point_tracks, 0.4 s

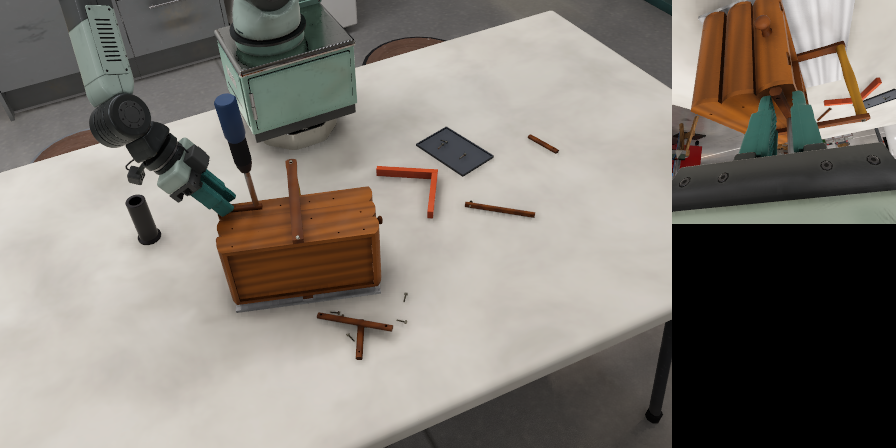R -195 -38 1121, 64 55 54, 1 -71 71, 20. Camera 920, -8 -71 -70
0: (170.5, 159.9, 1.056)
1: (222.2, 209.0, 1.107)
2: (225.2, 193.6, 1.135)

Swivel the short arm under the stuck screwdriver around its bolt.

0: (171.5, 156.6, 1.061)
1: (221.8, 207.5, 1.109)
2: (226.2, 192.1, 1.137)
